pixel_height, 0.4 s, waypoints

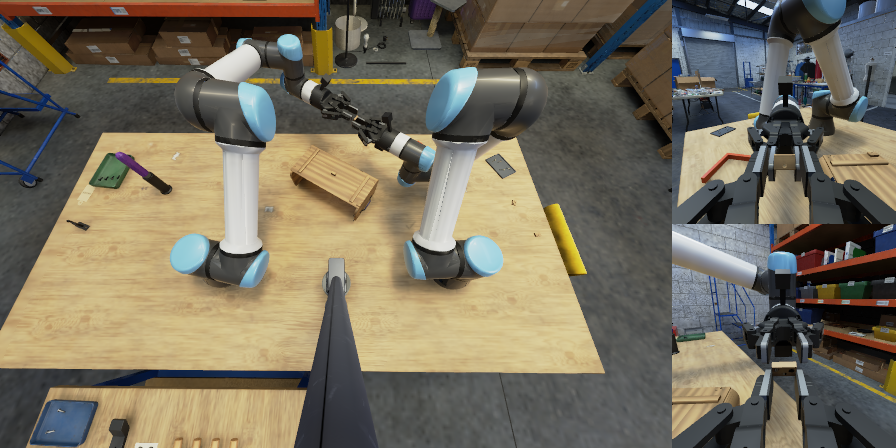R 87 623 650, -81 0 59, 59 -1 81, 21. L 47 598 678, 82 0 -57, -57 1 -82, 30. Camera 839, 0 93 38, 100 0 0

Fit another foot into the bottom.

R359123216500500500479 L349113241500500500500
